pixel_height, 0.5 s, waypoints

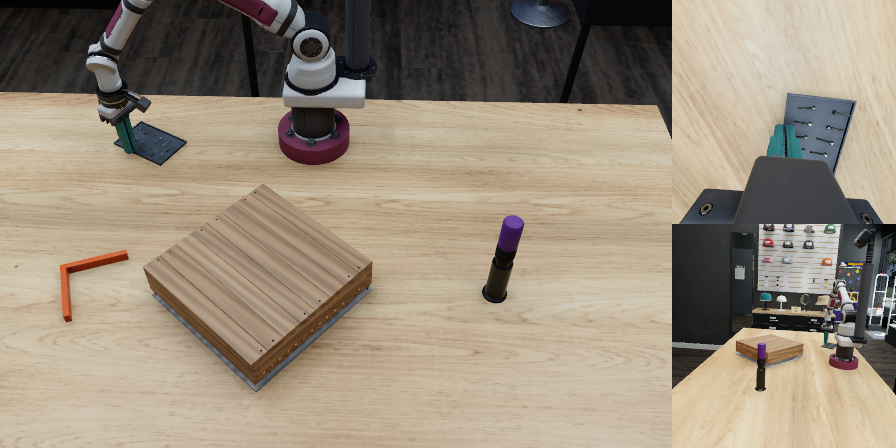R -501 1063 1212, 0 100 1, 51 0 86, 3. Camera 1080, -1 74 67, 100 1 0

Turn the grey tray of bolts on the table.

R130147017500491500516
